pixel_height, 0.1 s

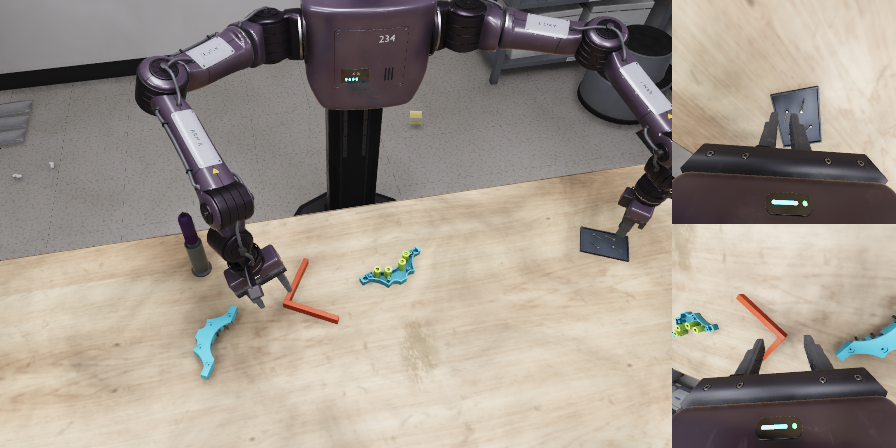R -133 1014 610, 30 96 2, -86 28 -42, 56. L 696 1059 821, -3 100 2, -53 0 -85, 16. Base. Camera 1108, 0 79 62, 100 0 0

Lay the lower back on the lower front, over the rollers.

R248302093505526512500 L623227051500500500500 B500500500
